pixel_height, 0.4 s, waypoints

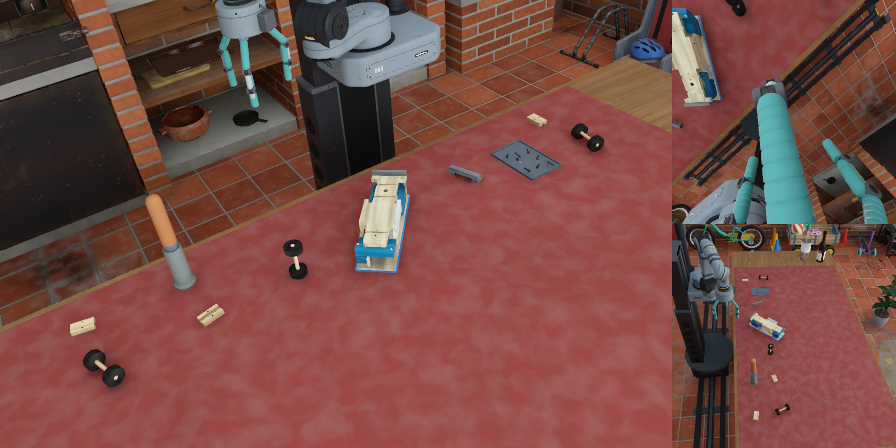R -246 606 1236, 0 100 0, -87 0 -49, 128. Base. Camera 906, -8 63 77, 99 13 0

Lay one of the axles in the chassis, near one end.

R263110248
